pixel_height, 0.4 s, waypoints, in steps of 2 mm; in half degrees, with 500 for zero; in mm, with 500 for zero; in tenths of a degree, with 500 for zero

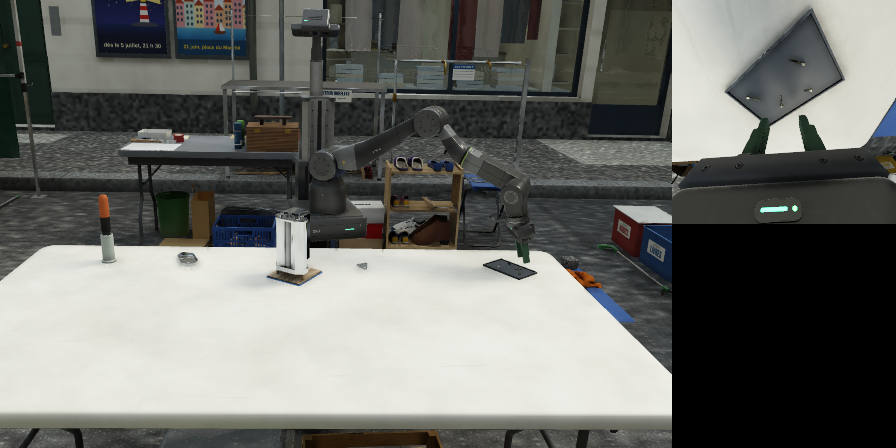R 634 709 1878, 25 97 3, -6 -1 100, 42. Base. Camera 1518, 1 31 95, 100 -2 0

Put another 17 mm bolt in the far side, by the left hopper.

R522257402499502499471 B500500500
